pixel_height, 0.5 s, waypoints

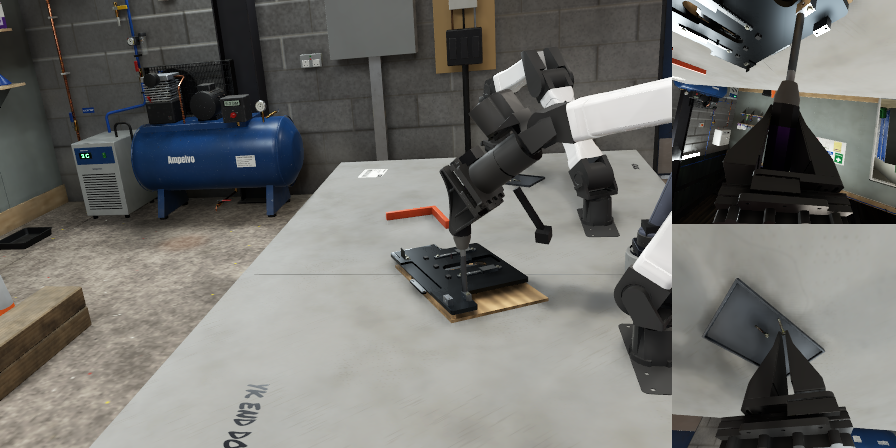R 444 514 1817, -1 100 1, -98 0 -19, 6. L 176 383 1057, -60 61 52, -65 0 -76, 30. Camera 540, -3 32 95, 100 10 0

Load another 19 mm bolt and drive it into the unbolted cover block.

R506173028500540501497 L459226156500500500490
